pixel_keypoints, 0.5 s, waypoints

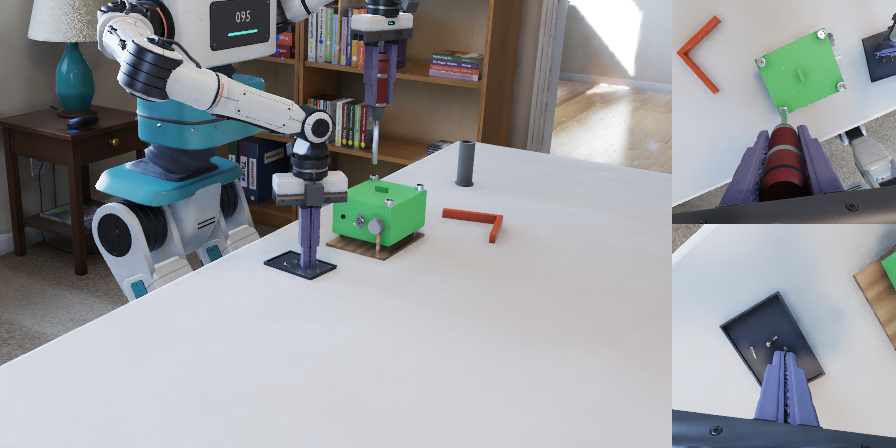R -51 69 1589, -3 94 33, 97 -5 24, 2. L 86 -254 1731, -3 94 34, -74 20 -64, 34. Camera 615, 3 -94 -34

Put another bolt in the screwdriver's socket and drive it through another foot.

R473447497468540498476539497 L540213483534305490541303478
